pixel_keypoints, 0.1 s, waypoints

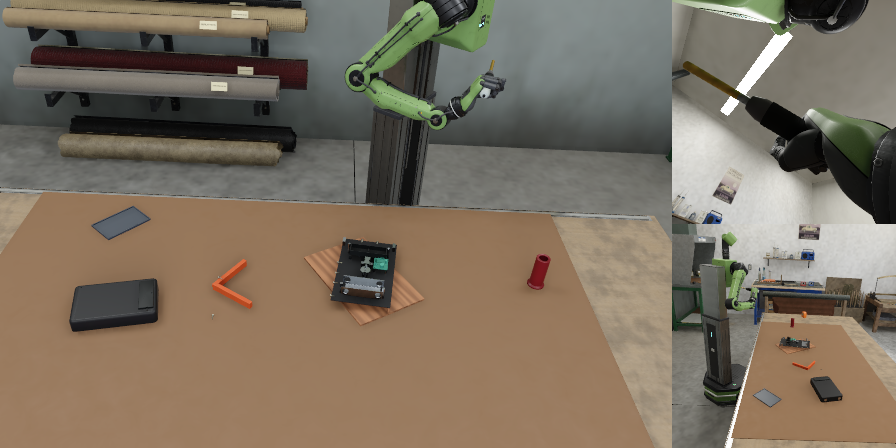R 513 -403 1862, 98 10 -17, -4 -76 -65, 0, tips 35 63 103, 20 37 69, 6 37 67, -9 34 61. Base. Camera 1953, 4 -80 -60

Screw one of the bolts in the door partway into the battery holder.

R629293500669302500670293500t499502499i502507489m500508489r499510492 B500500500
